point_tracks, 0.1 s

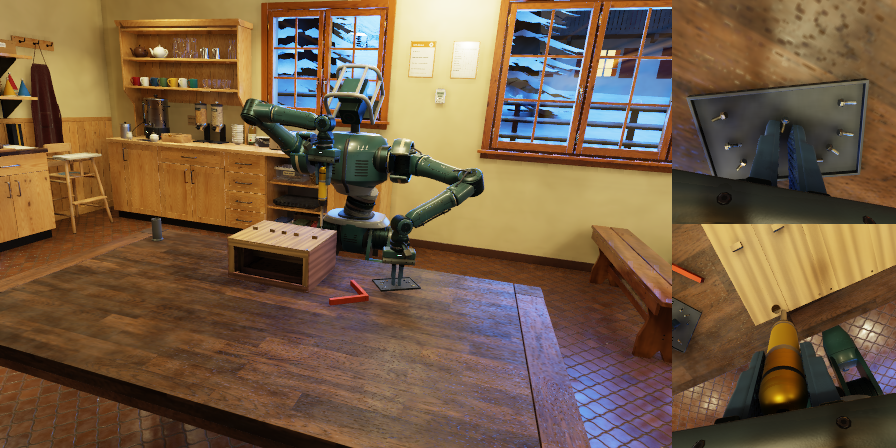R -47 -158 1590, -5 96 26, -86 -17 48, 31. L 213 204 1519, -5 96 27, -100 -7 6, 10. Base. Camera 1369, 5 -96 -27
0: (323.4, 147.4, 1.558)
1: (328.0, 181.1, 1.578)
2: (316.4, 179.4, 1.602)
10: (398.3, 248.5, 1.487)
11: (391.1, 280.4, 1.520)
12: (399.6, 281.0, 1.518)
base: (0.000, 0.000, 0.000)

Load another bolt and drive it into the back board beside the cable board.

0: (323.4, 147.8, 1.558)
1: (324.6, 180.9, 1.585)
2: (319.9, 180.3, 1.595)
10: (398.5, 249.1, 1.488)
11: (391.3, 280.9, 1.521)
12: (399.8, 281.5, 1.519)
